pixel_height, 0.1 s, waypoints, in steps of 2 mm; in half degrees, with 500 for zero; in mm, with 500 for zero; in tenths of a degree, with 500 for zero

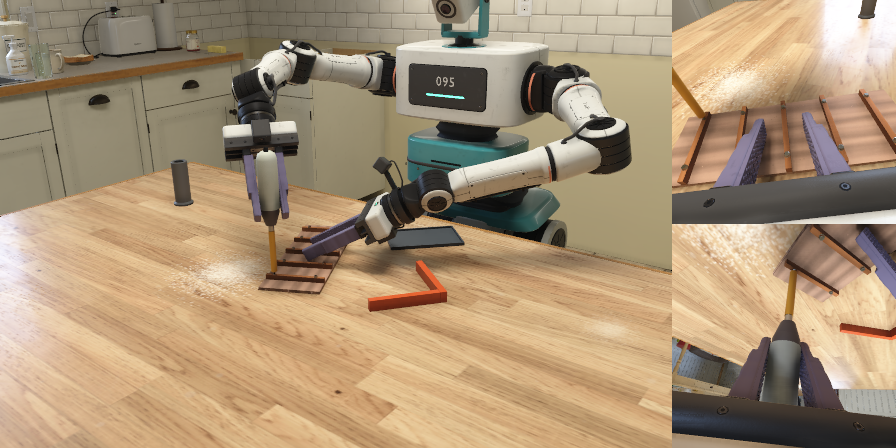R -123 373 1061, 15 70 -70, 98 0 21, 35. L -58 492 1183, -86 47 19, 22 0 97, 48. Base. Camera 1275, -1 35 94, 100 3 0

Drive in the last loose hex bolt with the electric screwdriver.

R270211451501498499465 L315252385499501496501 B500500500
